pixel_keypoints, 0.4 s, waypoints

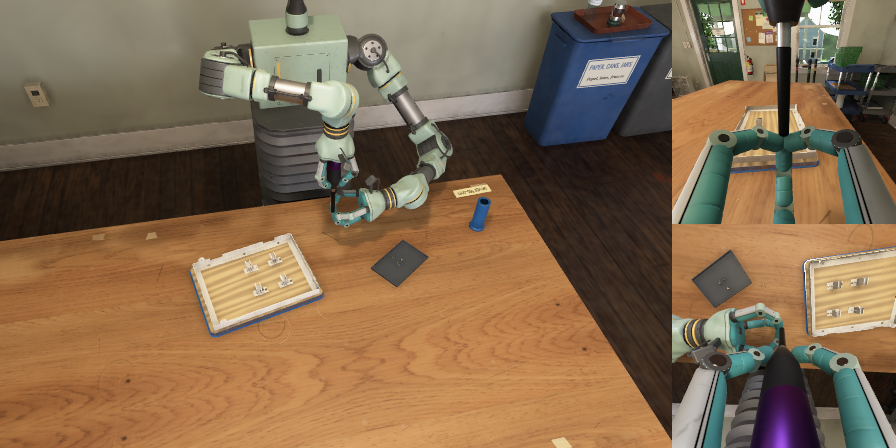R -8 -112 1315, -5 69 72, -97 -20 12, 24, tips 0 -22 145, 17 8 144, -17 8 144. L -12 -25 1406, -94 27 -19, -31 -93 18, 0, tips 0 8 131, 7 -4 131, -7 -4 130. Base. Camera 1165, 2 -68 -73

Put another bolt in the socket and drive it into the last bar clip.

R498375498501434499491430497t502525485i469478472m523487485 L535467500t500499500i497502498m502501499 B500500500
